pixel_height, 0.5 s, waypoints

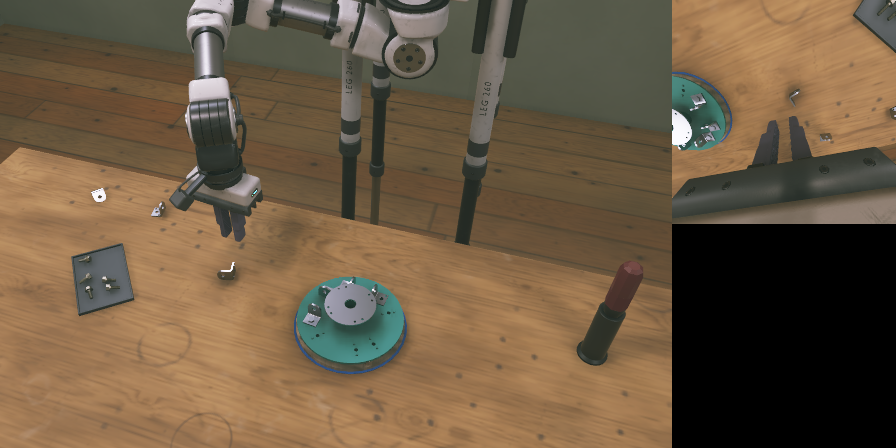R -185 745 746, 1 100 0, -91 1 41, 16. Base. Camera 869, -1 70 71, 100 1 0

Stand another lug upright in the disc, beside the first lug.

R217225128500500501500
